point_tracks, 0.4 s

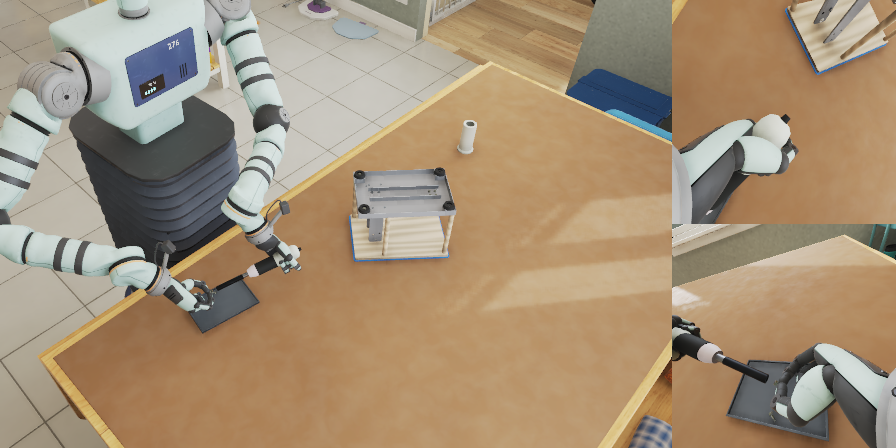R -285 157 1353, 54 -5 84, 45 86 -24, 0, tips 15 34 89, 16 44 91, 6 38 53. L -95 119 1351, 52 83 -19, -5 -19 -98, 0, tips 30 -55 85, 16 -30 60, 5 -29 59. Base. Camera 1892, 1 -69 -72
0: (169.0, 300.2, 1.252)
1: (207.9, 288.0, 1.356)
2: (211.4, 295.9, 1.351)
3: (0.015, 0.034, 0.089)
4: (0.016, 0.044, 0.091)
5: (0.006, 0.038, 0.053)
10: (266.6, 231.2, 1.374)
11: (292.6, 274.9, 1.342)
12: (293.6, 275.8, 1.361)
13: (0.030, -0.055, 0.085)
14: (0.016, -0.030, 0.060)
15: (0.005, -0.029, 0.059)
base: (0.000, 0.000, 0.000)

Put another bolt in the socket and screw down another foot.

0: (171.5, 299.6, 1.252)
1: (210.4, 286.1, 1.355)
2: (214.0, 294.0, 1.351)
3: (0.015, 0.039, 0.087)
4: (0.017, 0.040, 0.088)
10: (266.6, 230.8, 1.373)
11: (292.5, 274.5, 1.341)
12: (293.5, 275.5, 1.361)
13: (0.028, -0.064, 0.080)
14: (0.018, -0.038, 0.041)
15: (0.004, -0.040, 0.046)
